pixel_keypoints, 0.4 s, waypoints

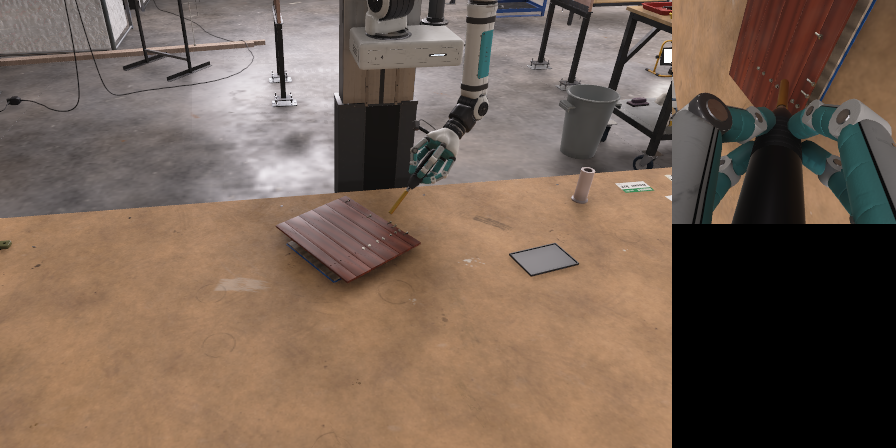R 230 -134 1460, -61 79 -11, 74 61 29, 26, tips 0 -24 146, 18 -6 144, 10 15 144, -14 16 145, -24 -8 145. Base. Camera 864, 0 -83 -56

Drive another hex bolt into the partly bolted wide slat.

R614387531587425519590435526t498525485i483496492m491494495r511473481l538503472 B500500500
